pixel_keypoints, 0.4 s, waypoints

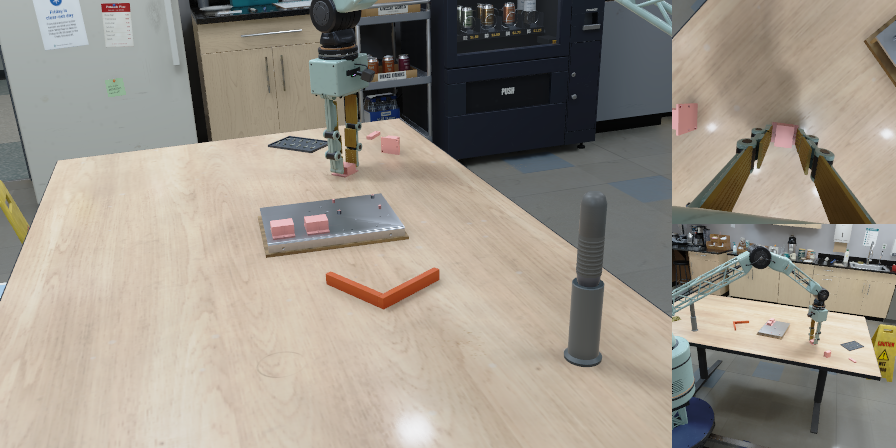R 20 -152 1733, 6 92 38, -61 33 -72, 47. Base. Camera 550, -6 -92 -38

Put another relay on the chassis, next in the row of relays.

R504330501516399501499410501 B500500500
